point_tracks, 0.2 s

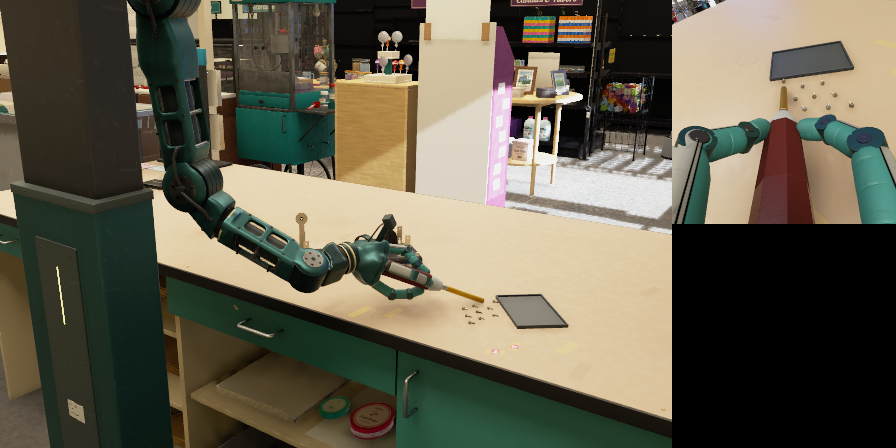R 169 113 1330, 90 36 23, -17 80 -58, 24, tips 0 -22 151, 19 11 151, -16 9 151. Base. Camera 543, -1 -96 -28
0: (366.8, 258.9, 1.302)
1: (422.2, 270.9, 1.343)
2: (420.0, 289.8, 1.317)
3: (0.000, -0.022, 0.151)
4: (0.019, 0.011, 0.151)
5: (-0.016, 0.009, 0.151)
base: (0.000, 0.000, 0.000)

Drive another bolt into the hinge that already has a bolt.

0: (364.6, 257.9, 1.312)
1: (420.1, 273.5, 1.344)
2: (418.1, 286.0, 1.328)
3: (-0.001, 0.004, 0.137)
4: (0.004, -0.012, 0.139)
5: (0.005, -0.013, 0.133)
